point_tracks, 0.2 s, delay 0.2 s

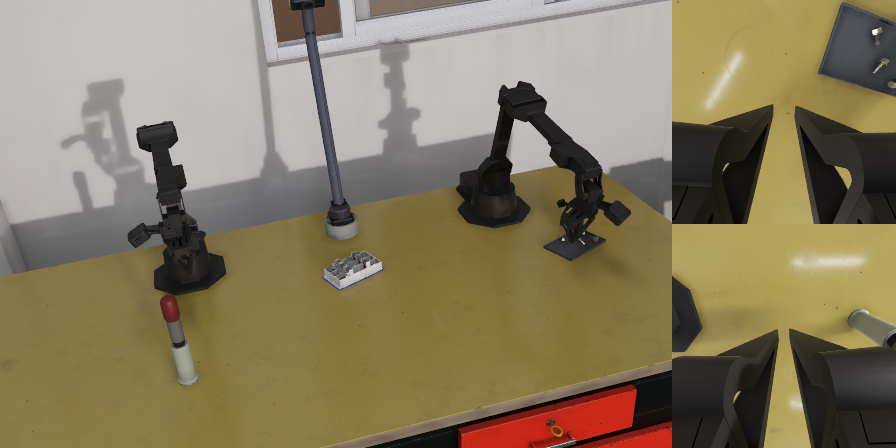R -360 111 1734, 10 87 48, 27 45 -85, 9. L 608 35 1819, 4 79 61, 68 -47 57, 18. Camera 1095, -10 -87 -49
0: (176.1, 226.1, 1.676)
1: (185.9, 266.0, 1.747)
2: (187.0, 272.1, 1.722)
10: (582.2, 198.5, 1.746)
11: (578.0, 233.4, 1.830)
12: (570.7, 240.6, 1.808)

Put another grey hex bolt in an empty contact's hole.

0: (176.1, 226.1, 1.676)
1: (186.0, 266.1, 1.747)
2: (187.0, 272.1, 1.722)
10: (609.7, 190.1, 1.797)
11: (592.7, 221.6, 1.889)
12: (589.5, 229.2, 1.863)
